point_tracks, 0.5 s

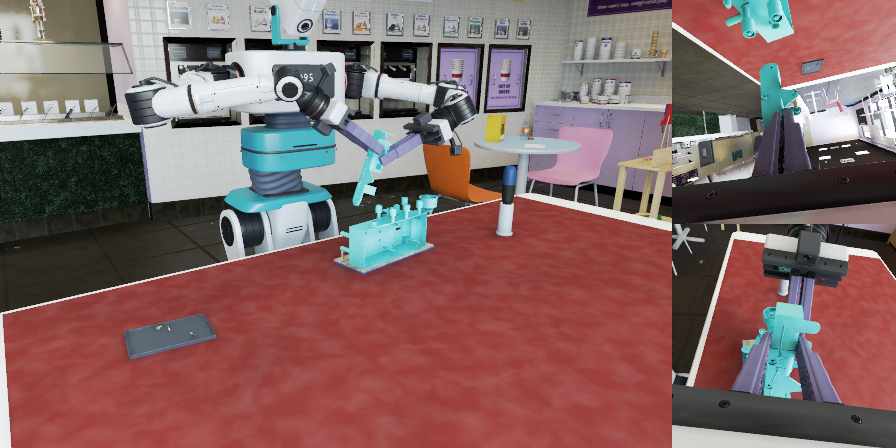R 90 -184 1163, 74 45 51, 45 23 -86, 34. L 113 -155 1165, -81 53 -27, 44 22 -87, 3. Base. Camera 462, -1 -95 -30
0: (335.4, 118.9, 1.102)
1: (366.7, 145.6, 1.186)
2: (378.2, 147.7, 1.139)
10: (419.8, 134.5, 1.197)
11: (384.5, 159.0, 1.155)
12: (379.6, 157.9, 1.174)
base: (0.000, 0.000, 0.000)

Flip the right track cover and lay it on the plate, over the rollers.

0: (335.4, 118.9, 1.102)
1: (370.1, 146.2, 1.171)
2: (374.4, 147.0, 1.154)
10: (419.8, 134.5, 1.196)
11: (386.1, 159.3, 1.148)
12: (377.9, 157.6, 1.181)
